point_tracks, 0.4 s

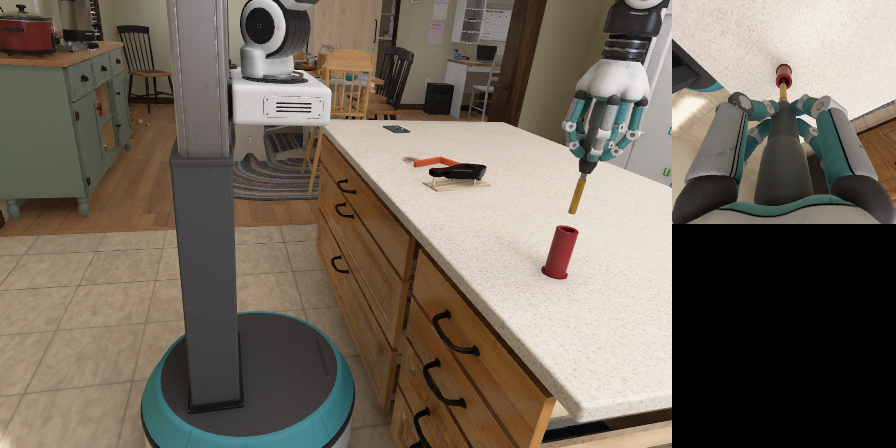R 444 -127 774, -7 91 41, 23 42 -88, 23, tips 0 -23 146, 21 -6 146, 11 15 146, -10 14 146, -19 -6 146. Base. Camera 1184, 6 -91 -41
0: (614.2, 77.5, 0.725)
1: (582.7, 146.6, 0.793)
2: (600.9, 153.3, 0.755)
3: (0.000, -0.023, 0.146)
4: (0.021, -0.006, 0.146)
5: (0.011, 0.015, 0.146)
6: (-0.010, 0.014, 0.146)
7: (-0.019, -0.006, 0.146)
base: (0.000, 0.000, 0.000)

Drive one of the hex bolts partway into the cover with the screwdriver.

0: (610.8, 76.8, 0.733)
1: (580.2, 145.4, 0.799)
2: (597.3, 151.5, 0.764)
3: (0.000, 0.006, 0.126)
4: (-0.020, 0.006, 0.111)
5: (-0.014, -0.020, 0.110)
6: (0.014, -0.019, 0.110)
7: (0.023, 0.007, 0.110)
